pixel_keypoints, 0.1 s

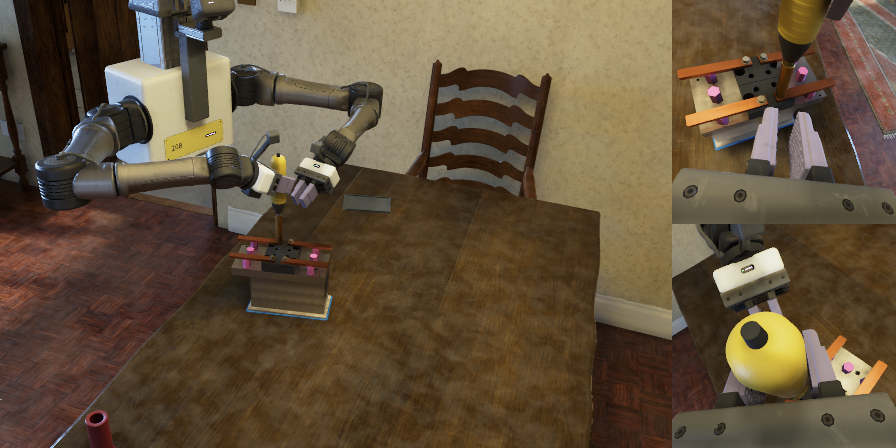R -125 -98 1587, 66 13 74, 64 41 -64, 35. L -86 -63 1685, -52 76 -38, -82 -32 48, 15. Base. Camera 1046, 4 -86 -51

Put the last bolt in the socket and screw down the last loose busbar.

R407423502441434499451443505 L490408500
